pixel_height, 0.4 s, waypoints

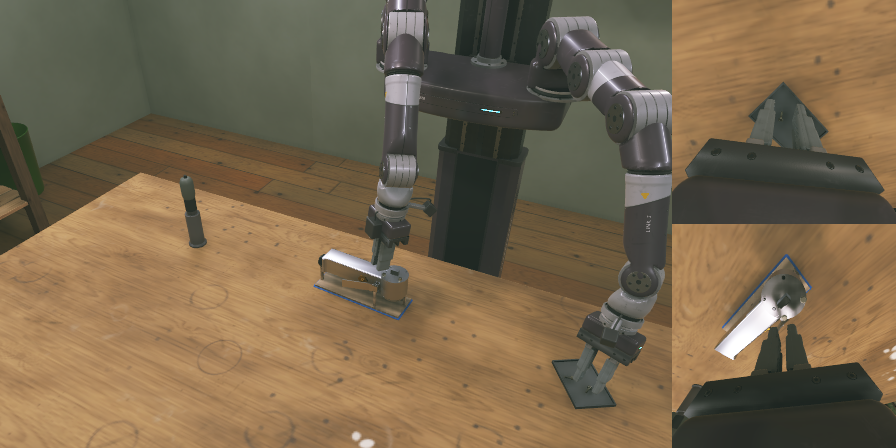R 89 729 922, -12 99 -2, 44 4 -90, 12. L 467 817 670, -24 95 -21, -64 0 76, 27. Base. Camera 861, -1 56 83, 100 1 0

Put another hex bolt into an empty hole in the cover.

R380261132500500500500 L588381039500498500494 B500500500
